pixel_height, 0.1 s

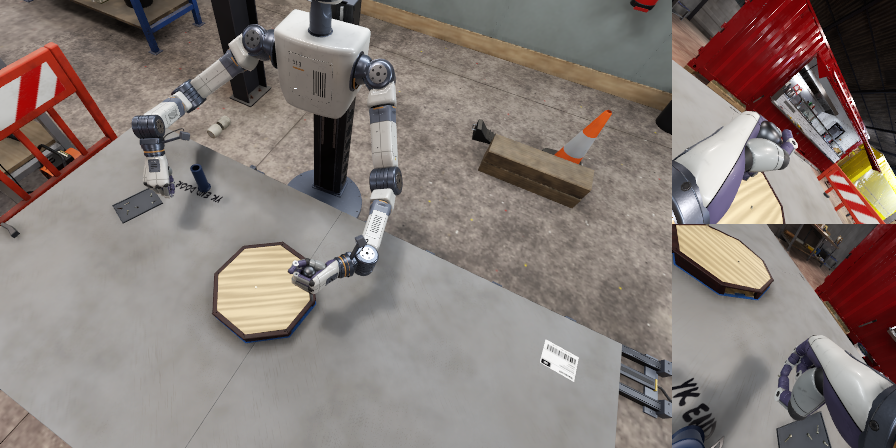R -504 932 704, 2 100 -2, 11 -2 -99, 0, tips 18 39 106, 19 51 108, 7 45 63, -10 43 56, -22 41 51. L -89 822 386, -97 -5 25, 24 16 96, 0, tips 37 -66 102, 20 -35 72, 6 -33 72, -9 -28 68, -21 -28 67. Base. Camera 1048, 4 84 54, 100 -5 0

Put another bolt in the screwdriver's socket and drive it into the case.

R175193121497483509500t500504498i501496497m500500501r500500500l500500500 L286269219500500500500t497492495i501492482m500489484r498487486l499487478 B500500500
